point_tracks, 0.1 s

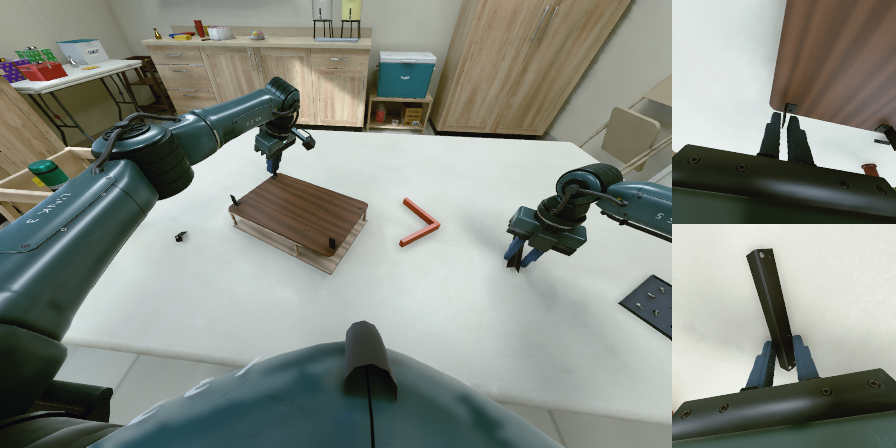R 426 80 527, 0 71 71, 81 42 -42, 24. L -183 -166 652, -32 53 79, -49 62 -62, 10. Base. Head 6 45. Camera 440, 0 -71 -71
0: (551.0, 220.5, 0.442)
1: (505.8, 252.4, 0.536)
2: (527.2, 261.4, 0.518)
10: (276.8, 130.8, 0.558)
11: (268.6, 168.5, 0.643)
12: (275.5, 163.7, 0.661)
base: (0.000, 0.000, 0.000)
head: (0.104, 0.784)

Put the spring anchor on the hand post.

0: (552.8, 218.8, 0.437)
1: (512.4, 253.7, 0.527)
2: (522.2, 257.9, 0.518)
10: (276.2, 125.9, 0.550)
11: (267.9, 164.8, 0.634)
12: (275.0, 160.1, 0.653)
head: (0.107, 0.787)
